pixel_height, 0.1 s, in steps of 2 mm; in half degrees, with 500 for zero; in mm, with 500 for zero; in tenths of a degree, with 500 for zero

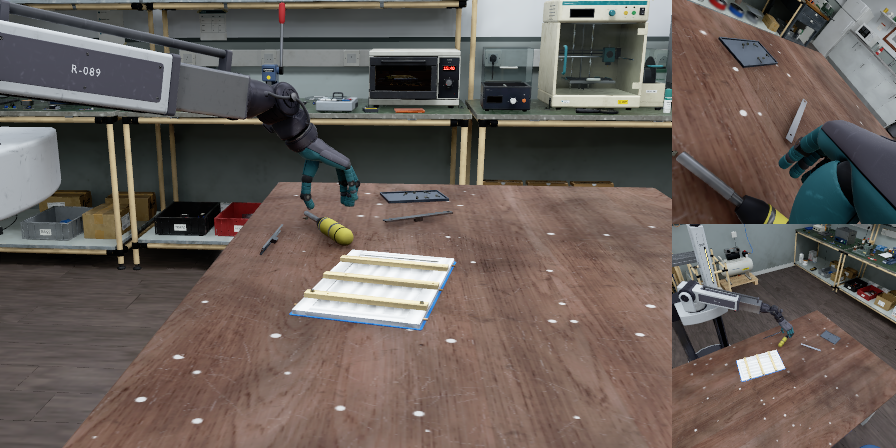R -17 340 1444, 0 100 0, 91 0 42, 61, tips 15 9 122, 21 86 123, 4 85 123, -13 85 120, -28 86 105. Base. Camera 1165, 0 26 97, 100 0 0

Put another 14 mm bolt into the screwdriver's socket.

R332202413500500500487t501508499i499491501m500495500r500499500l499498500 B500500500
